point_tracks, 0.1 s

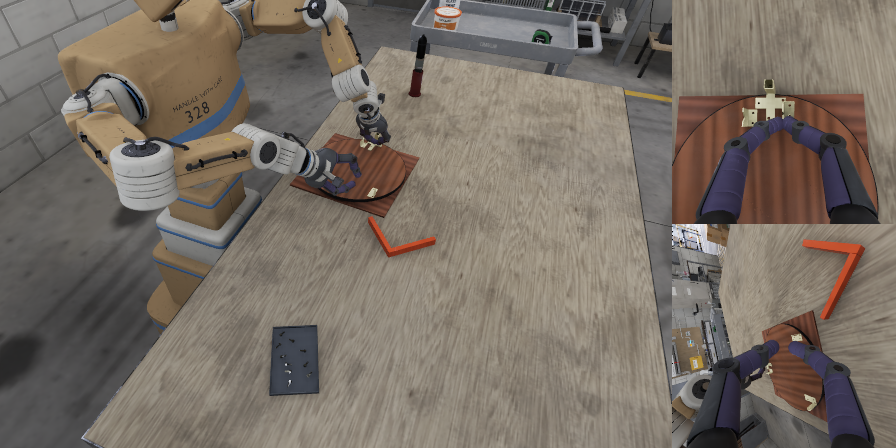R 42 -109 1029, 66 13 74, -48 83 28, 10, tips 0 -14 146, 0 13 146. L 126 -256 1328, 22 30 93, 90 29 -31, 0, tips 0 6 146, 0 -7 146. Base. Camera 824, 1 -70 -71
0: (317.8, 166.2, 0.940)
1: (355.5, 172.3, 1.025)
2: (349.2, 183.1, 1.033)
3: (0.000, -0.014, 0.146)
4: (0.000, 0.013, 0.146)
10: (370.3, 120.0, 1.217)
11: (378.8, 141.1, 1.325)
12: (372.8, 139.6, 1.331)
13: (0.000, 0.006, 0.146)
14: (0.000, -0.007, 0.146)
base: (0.000, 0.000, 0.000)

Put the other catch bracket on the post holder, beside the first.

0: (317.7, 166.2, 0.940)
1: (355.5, 172.2, 1.025)
2: (349.2, 183.1, 1.033)
10: (370.1, 121.1, 1.220)
11: (378.9, 142.0, 1.328)
12: (372.8, 140.5, 1.334)
13: (0.000, -0.004, 0.141)
14: (0.000, 0.008, 0.139)
